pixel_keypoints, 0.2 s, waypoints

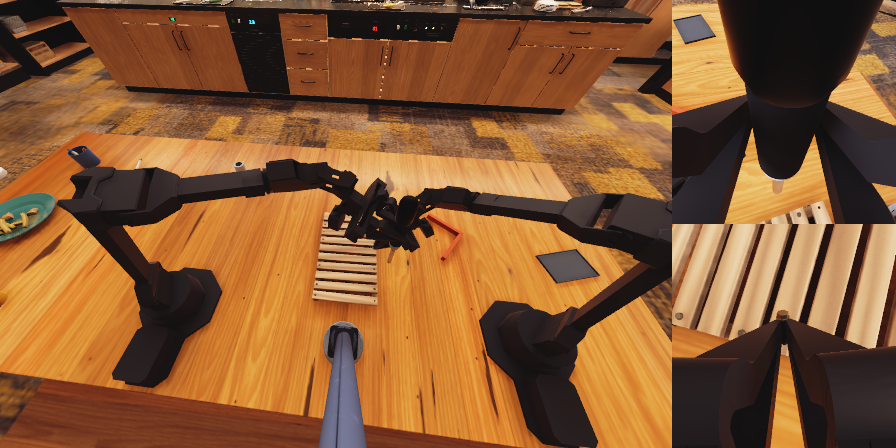R 122 67 658, -57 65 50, -24 -72 66, 2. L 136 18 461, 82 56 13, -41 73 -54, 29. Camera 659, 0 -59 -81

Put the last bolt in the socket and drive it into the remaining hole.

R588510490550551432549545424 L522431473568492483572469477
